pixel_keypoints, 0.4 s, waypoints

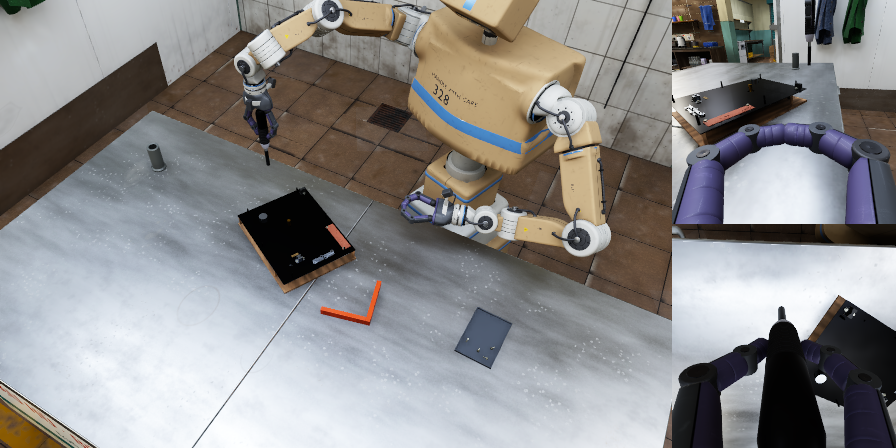R -211 -265 1647, 4 68 73, 86 35 -38, 22, tips 0 -19 145, 0 20 146. L 181 -53 1596, -96 -17 20, 26 -73 64, 0, tips 0 6 130, 0 -4 130. Base. Camera 1270, 0 -66 -75

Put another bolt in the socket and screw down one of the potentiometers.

R421311500423361498431365501t500529485i500459475 L608484493566472496564478495t500495497i500507496 B500500500
